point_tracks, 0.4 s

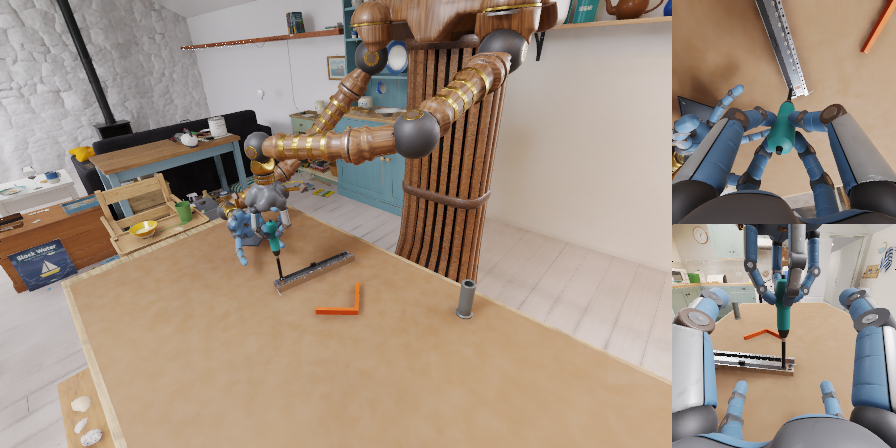R -273 40 1167, 63 34 -70, -49 87 -3, 195, tips 0 -108 180, 108 0 180, 0 108 180, -108 0 180. L -203 21 1056, 2 82 58, 83 31 -47, 29, tips 0 22 177, 24 -4 179, -3 -26 180, -24 1 175. Base. Camera 737, -7 -87 -49
0: (243.5, 222.8, 1.251)
1: (273.4, 207.9, 1.170)
2: (243.1, 260.5, 1.164)
3: (0.000, -0.108, 0.180)
4: (0.108, 0.000, 0.180)
5: (0.000, 0.108, 0.180)
6: (-0.108, 0.000, 0.180)
10: (266.8, 197.6, 0.987)
11: (277.6, 232.1, 1.045)
12: (266.5, 227.2, 1.067)
13: (0.000, 0.022, 0.177)
14: (0.024, -0.004, 0.179)
15: (-0.003, -0.026, 0.180)
16: (-0.024, 0.001, 0.175)
base: (0.000, 0.000, 0.000)

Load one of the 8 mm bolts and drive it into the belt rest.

0: (244.7, 223.5, 1.244)
1: (274.7, 208.7, 1.163)
2: (244.5, 261.3, 1.157)
4: (0.106, 0.000, 0.180)
5: (0.000, 0.107, 0.180)
6: (-0.106, 0.000, 0.180)
10: (266.8, 197.3, 0.986)
11: (275.9, 231.1, 1.048)
12: (268.1, 227.7, 1.063)
13: (0.000, -0.005, 0.160)
14: (-0.018, -0.003, 0.148)
15: (-0.003, 0.017, 0.151)
16: (0.020, 0.000, 0.139)
